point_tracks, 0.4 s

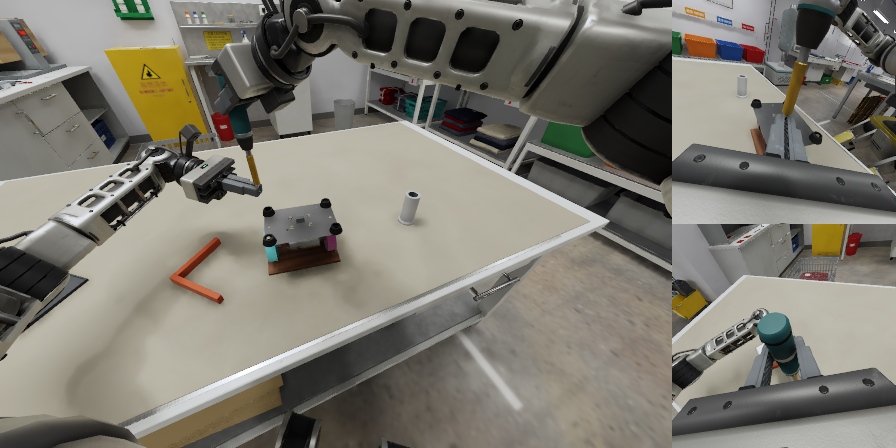R -163 -194 360, -73 6 68, 54 -56 63, 30. L -170 -73 468, 96 26 -5, -21 65 -73, 3. Base. Head 13 42. Camera 421, 0 -75 -67
0: (273.6, 60.8, 0.278)
1: (219.7, 105.8, 0.344)
2: (245.6, 98.9, 0.375)
10: (200.1, 174.0, 0.474)
11: (251.1, 191.3, 0.460)
12: (256.3, 185.4, 0.476)
base: (0.000, 0.000, 0.000)
head: (0.224, 0.729)

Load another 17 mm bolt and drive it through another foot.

0: (273.9, 60.9, 0.278)
1: (222.6, 105.3, 0.347)
2: (243.6, 99.7, 0.373)
10: (200.0, 172.9, 0.474)
11: (251.1, 189.7, 0.459)
12: (255.7, 184.5, 0.473)
head: (0.222, 0.729)
